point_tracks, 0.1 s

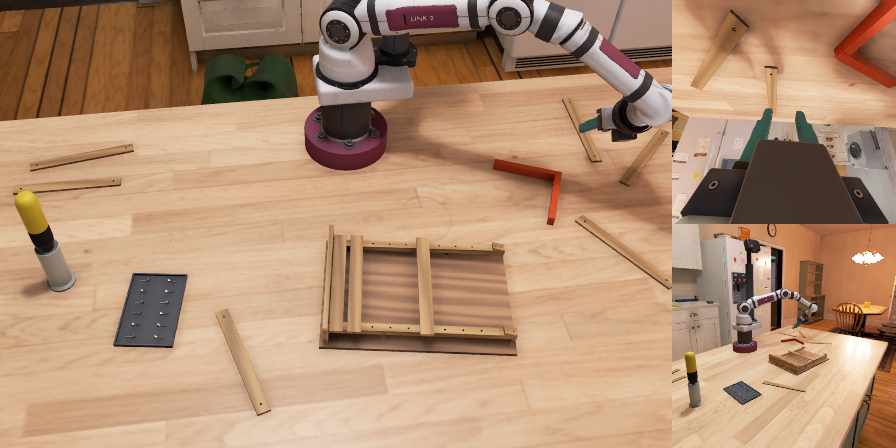R 502 -187 1399, -7 1 100, -100 5 -7, 34. Camera 995, 0 -68 -74
0: (623.2, 116.4, 1.279)
1: (607.8, 125.7, 1.401)
2: (580.7, 126.9, 1.397)

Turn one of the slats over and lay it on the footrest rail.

0: (626.4, 127.3, 1.309)
1: (612.1, 132.9, 1.430)
2: (585.5, 134.1, 1.427)
